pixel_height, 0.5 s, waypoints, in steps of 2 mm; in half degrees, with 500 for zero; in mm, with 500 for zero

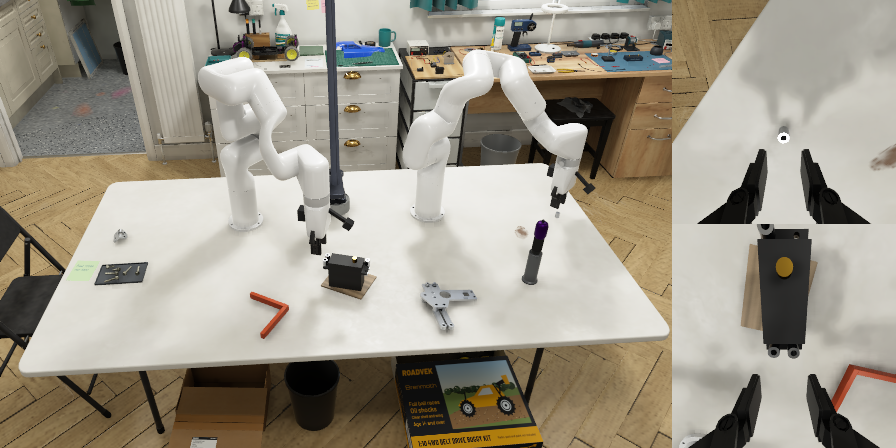R -68 1027 1362, 0 100 0, -25 0 -97, 47. L 770 1105 1702, 0 100 0, -70 0 -71, 35. Camera 1938, -1 58 82, 100 2 0

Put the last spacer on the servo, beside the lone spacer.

L556206399500500500500
